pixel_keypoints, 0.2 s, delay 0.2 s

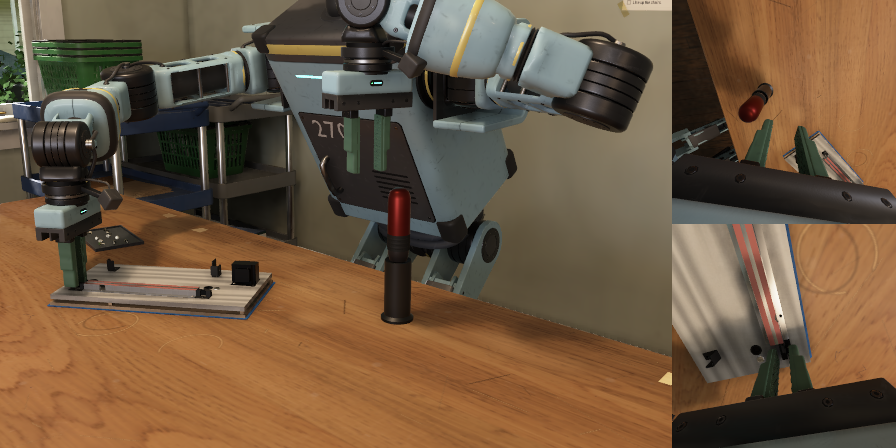R -408 82 1127, 0 97 26, -18 25 -95, 14. L 41 -82 965, 0 97 26, -90 12 -42, 30. Base. Camera 409, 0 -97 -26

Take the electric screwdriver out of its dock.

R232448495246554498233566494 L530271500
